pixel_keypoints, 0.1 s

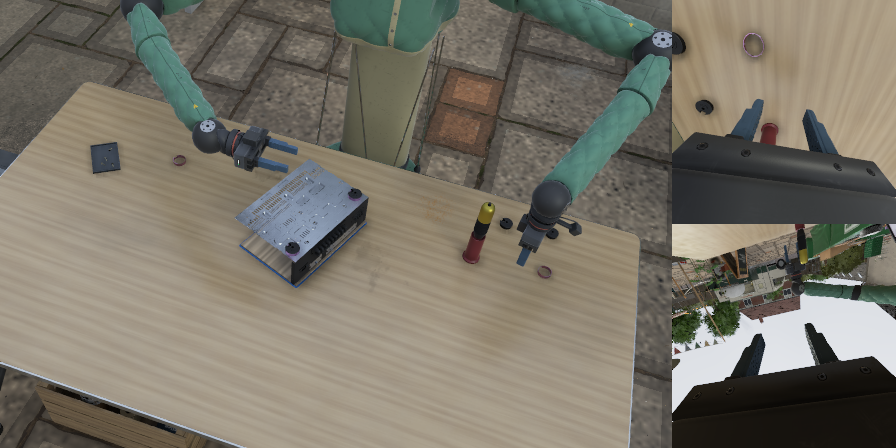R -117 -159 1753, 95 29 -15, 31 -72 62, 56. L 490 74 1846, -8 64 77, -51 64 -58, 56. Base. Camera 1554, 7 -64 -77

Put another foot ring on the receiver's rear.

R406382500446417500457386500 L714503519694560519706532518 B500500500
